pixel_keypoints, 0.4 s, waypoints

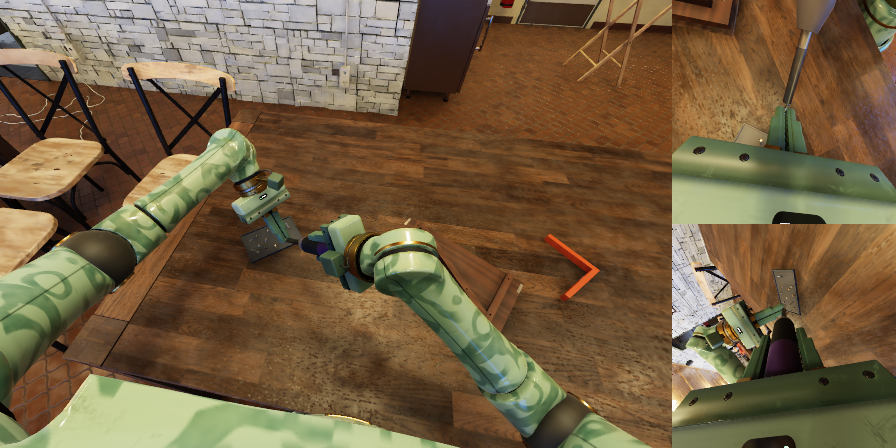R -30 42 511, -55 -3 84, 33 91 25, 33. L -122 27 642, 40 82 42, -71 56 -43, 2. Base. Camera 1395, 0 -61 -79

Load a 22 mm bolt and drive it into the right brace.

R523545498479516501487547496 L415453487445519496449513491 B500500500
